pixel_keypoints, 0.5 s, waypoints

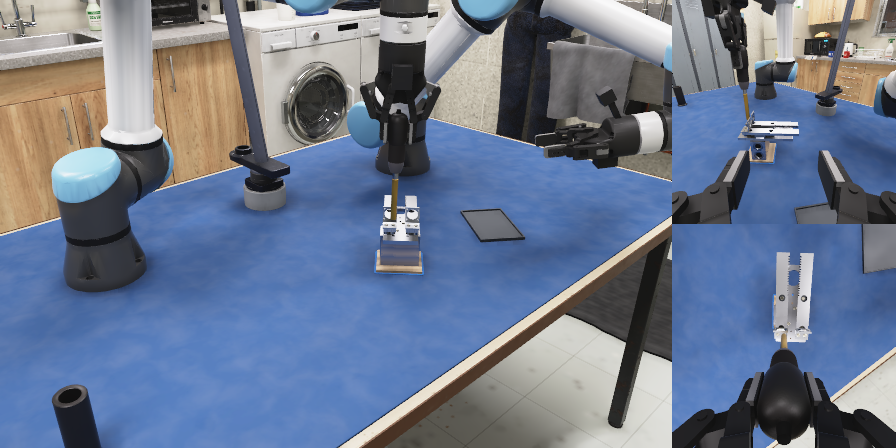R 106 -162 1036, 0 88 47, 100 3 -5, 35. L 405 -149 1146, -99 11 12, 5 -44 90, 60. Camera 592, -1 -90 -44

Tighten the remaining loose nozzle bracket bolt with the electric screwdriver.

R580252497571358496582358498 L777369500
